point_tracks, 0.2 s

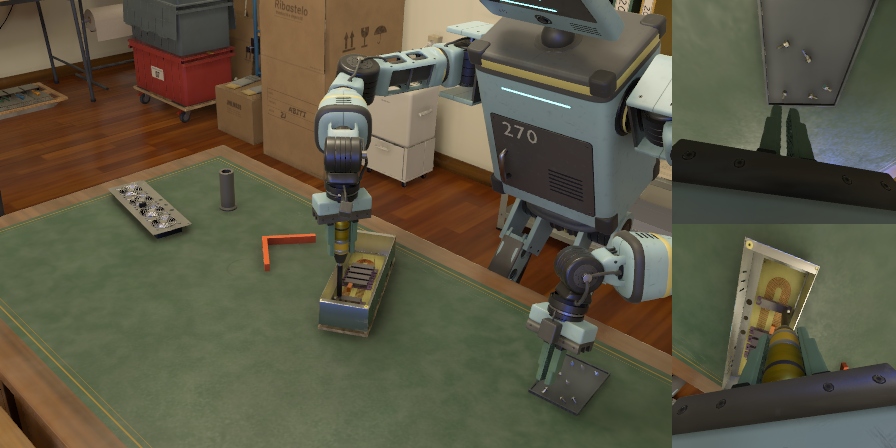R 10 49 1510, -1 88 48, -95 13 -27, 32. L 383 275 1331, -19 94 27, 62 33 -72, 8. Base. Camera 918, 2 -88 -48
0: (341.1, 194.5, 1.453)
1: (352.0, 244.9, 1.517)
2: (327.8, 248.4, 1.503)
10: (563.8, 314.5, 1.299)
11: (552.1, 378.2, 1.321)
12: (539.4, 370.9, 1.341)
base: (0.000, 0.000, 0.000)

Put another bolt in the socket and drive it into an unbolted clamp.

0: (340.5, 198.9, 1.458)
1: (343.8, 249.9, 1.518)
2: (334.4, 251.2, 1.513)
10: (563.3, 314.7, 1.298)
11: (554.0, 379.8, 1.318)
12: (536.8, 369.8, 1.345)
